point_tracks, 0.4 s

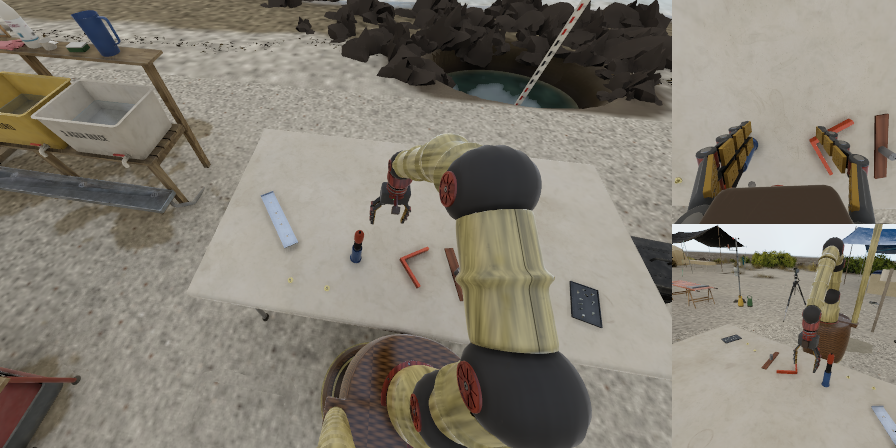R 195 -19 959, 1 54 84, 100 7 -6, 100. Base. Camera 963, 0 -53 -85
0: (392.4, 198.3, 0.858)
1: (370.6, 216.8, 0.962)
2: (402.6, 219.0, 0.956)
base: (0.000, 0.000, 0.000)

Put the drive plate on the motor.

0: (364.4, 190.6, 0.876)
1: (345.6, 209.5, 0.980)
2: (376.7, 211.3, 0.976)
